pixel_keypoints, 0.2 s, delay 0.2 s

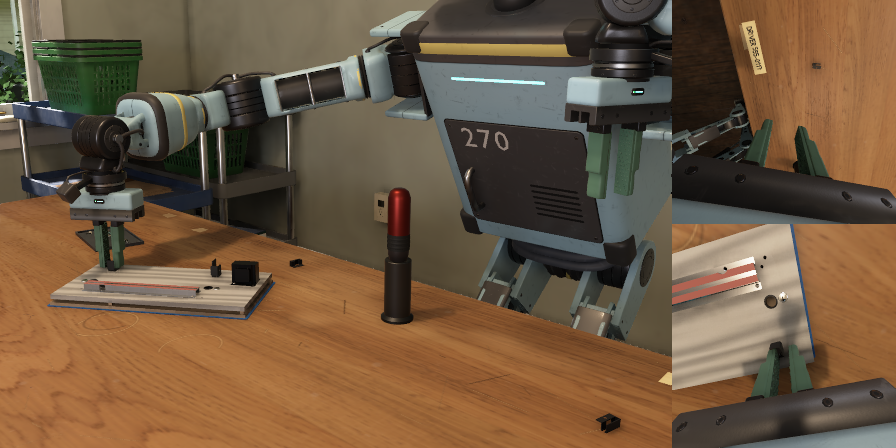R -381 61 1221, 1 97 24, -98 -4 18, 14. L 311 -44 816, 0 97 26, -90 11 -42, 31. Base. Camera 409, 0 -97 -26

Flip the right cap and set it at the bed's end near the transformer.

R270434496284539497268537496 L782281500
